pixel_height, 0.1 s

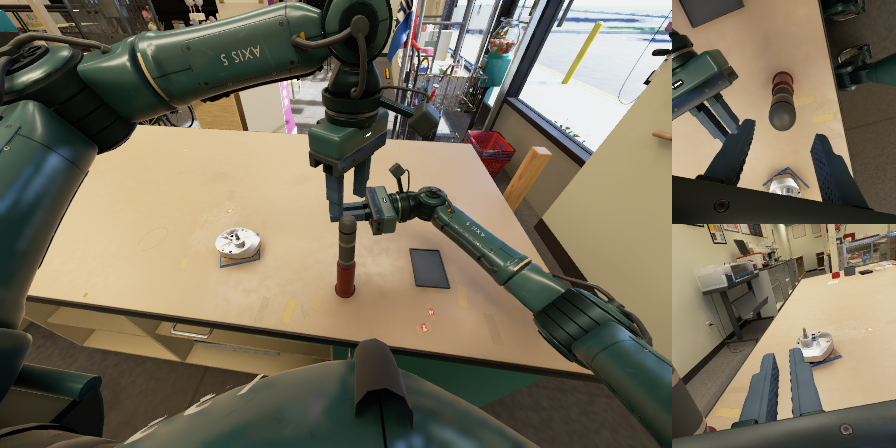R -2 341 390, -99 6 -9, -9 0 100, 12. L 19 227 295, 1 100 -1, -61 0 -79, 52. Base. Camera 490, 0 69 72, 100 0 0

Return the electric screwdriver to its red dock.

done
